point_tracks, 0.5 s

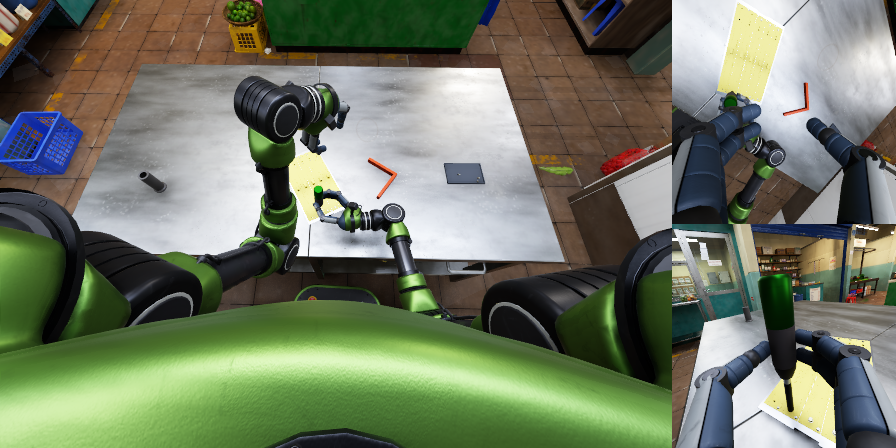R -49 -77 769, -84 -50 19, 54 -77 33, 23, tips 0 -21 145, 12 19 146, -12 19 146. L -16 -215 563, 15 1 99, 71 -69 -10, 50, tips 0 34 145, 12 -33 146, -12 -33 146. Base. Camera 1577, 0 -36 -93
0: (351.3, 218.0, 0.746)
1: (316.2, 204.5, 0.762)
2: (323.6, 194.8, 0.777)
3: (0.000, -0.021, 0.145)
4: (0.012, 0.019, 0.146)
5: (-0.012, 0.019, 0.146)
10: (317.2, 108.6, 0.445)
11: (338.8, 122.6, 0.560)
12: (318.1, 143.8, 0.567)
13: (0.000, 0.034, 0.145)
14: (0.012, -0.033, 0.146)
15: (-0.012, -0.033, 0.146)
base: (0.000, 0.000, 0.000)

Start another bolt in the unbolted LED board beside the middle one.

0: (357.8, 207.8, 0.767)
1: (324.9, 192.2, 0.781)
2: (329.3, 188.1, 0.799)
3: (0.000, 0.000, 0.136)
4: (0.012, 0.001, 0.139)
5: (-0.012, 0.002, 0.139)
10: (317.3, 108.6, 0.445)
11: (338.9, 122.6, 0.560)
12: (318.2, 143.9, 0.567)
15: (-0.012, -0.032, 0.147)
